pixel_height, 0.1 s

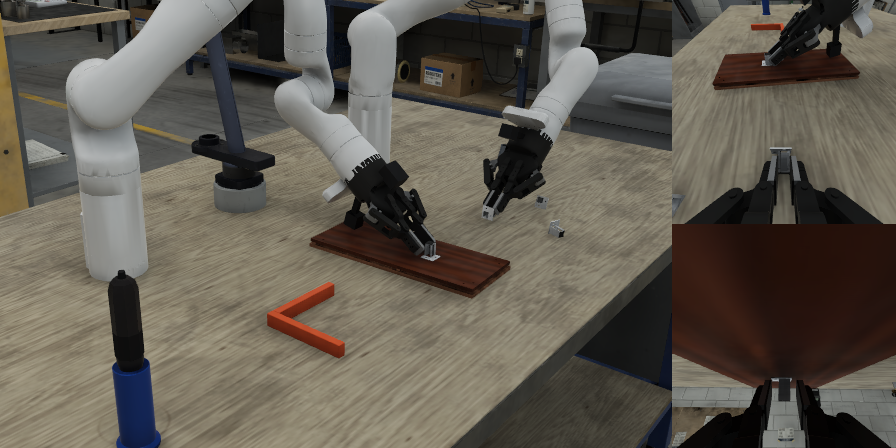R 137 529 1224, 61 63 -48, 61 1 79, 27. L 301 533 1408, -52 67 -53, -71 0 70, 12. Camera 571, 0 38 92, 100 -1 0

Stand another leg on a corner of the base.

R415233047 L496199038500500500488
